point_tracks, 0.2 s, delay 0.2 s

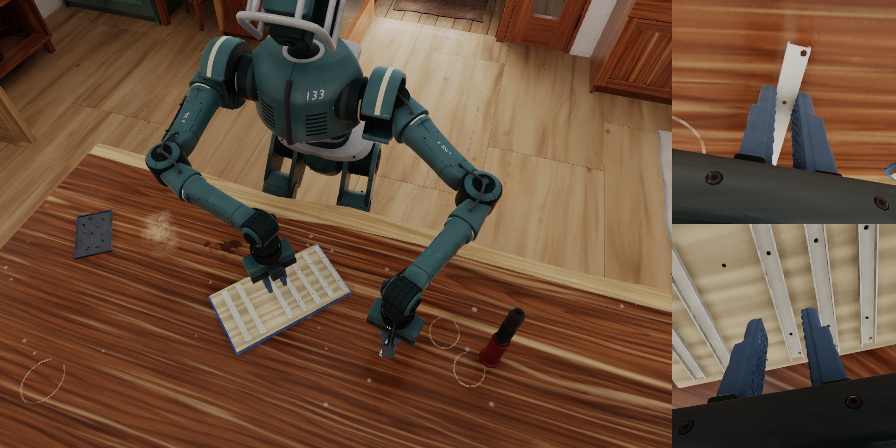R -145 145 1158, 6 65 76, 86 -42 28, 27. L 123 262 1085, -1 60 80, -87 -40 28, 13. Base. Camera 1072, -1 -61 -80
0: (266.8, 253.2, 1.066)
1: (266.4, 287.3, 1.151)
2: (284.0, 278.4, 1.164)
10: (395.4, 315.1, 0.989)
11: (382.7, 335.2, 1.090)
12: (396.0, 342.0, 1.080)
base: (0.000, 0.000, 0.000)

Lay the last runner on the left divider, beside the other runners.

0: (238.4, 216.3, 1.061)
1: (257.9, 264.1, 1.102)
2: (276.8, 251.7, 1.107)
10: (384.5, 299.3, 0.964)
11: (362.3, 313.0, 1.068)
12: (373.9, 315.9, 1.071)
